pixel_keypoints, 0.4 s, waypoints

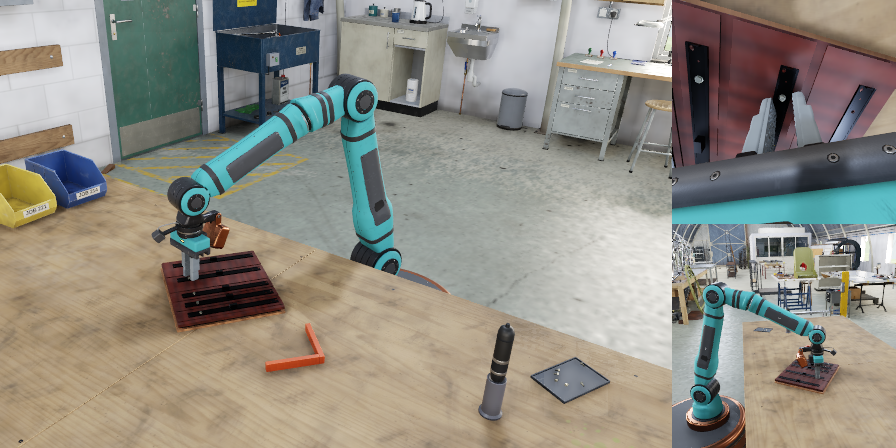R -388 132 1598, -8 90 43, -75 -34 57, 20. Base. Camera 858, 5 -90 -43

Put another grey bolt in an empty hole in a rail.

R354512499361577498350567501 B500499500
